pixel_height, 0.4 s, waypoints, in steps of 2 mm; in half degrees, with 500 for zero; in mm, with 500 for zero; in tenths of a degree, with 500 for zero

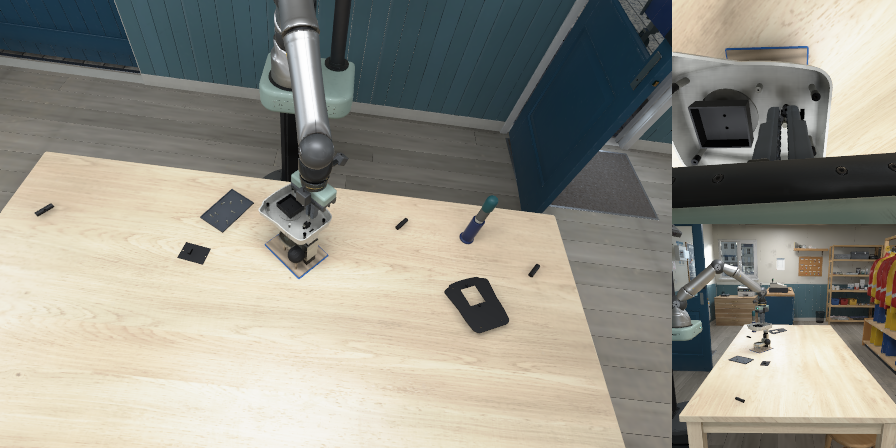R 12 811 598, 0 100 1, 74 1 -67, 6. Base. Camera 1788, 8 82 57, 100 -9 0

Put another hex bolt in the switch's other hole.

R311214483499507501494 B500500500
